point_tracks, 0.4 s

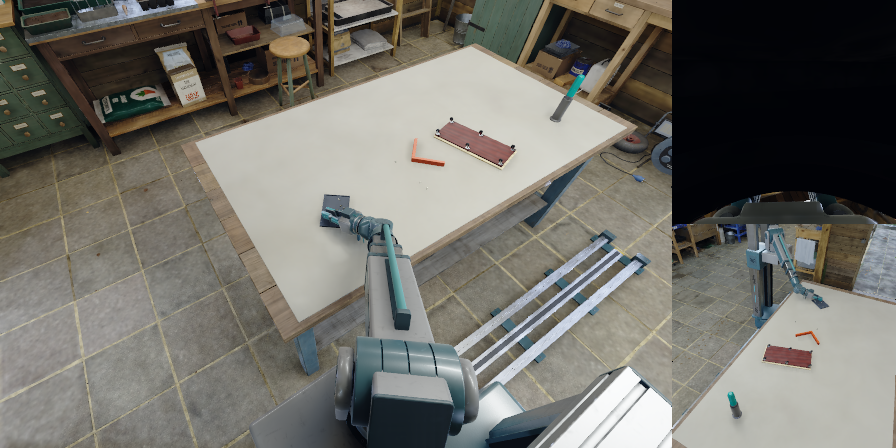R -28 -37 1132, -72 -27 64, -65 60 -47, 10. Base. Camera 902, 0 -61 -79
0: (353.0, 221.7, 1.055)
1: (329.8, 209.8, 1.139)
2: (324.1, 215.0, 1.125)
base: (0.000, 0.000, 0.000)

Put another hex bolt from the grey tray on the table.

0: (353.3, 222.3, 1.060)
1: (330.4, 210.3, 1.144)
2: (324.7, 215.4, 1.130)
